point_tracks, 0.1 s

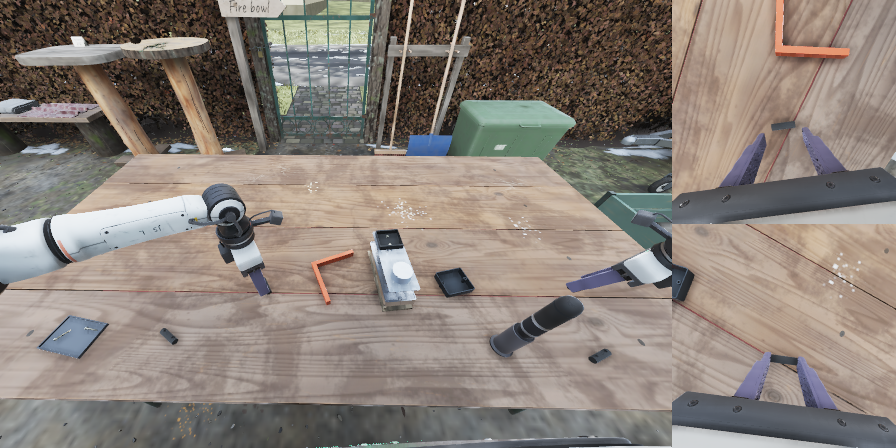R 631 151 583, -9 50 86, 93 -26 25, 48. L -203 145 597, 0 69 72, 53 61 -59, 66. Base. Head -3 46. Camera 582, 0 -69 -72
0: (639.3, 266.0, 0.480)
1: (572.3, 286.2, 0.575)
2: (589.9, 277.6, 0.592)
10: (244.6, 250.3, 0.511)
11: (263.3, 291.1, 0.572)
12: (252.3, 266.2, 0.623)
base: (0.000, 0.000, 0.000)
head: (-0.051, 0.804)

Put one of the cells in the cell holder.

0: (628.8, 255.9, 0.469)
1: (562.8, 277.3, 0.565)
2: (582.4, 271.8, 0.577)
10: (244.6, 250.3, 0.511)
11: (263.2, 291.1, 0.572)
12: (252.3, 266.2, 0.623)
head: (-0.048, 0.805)
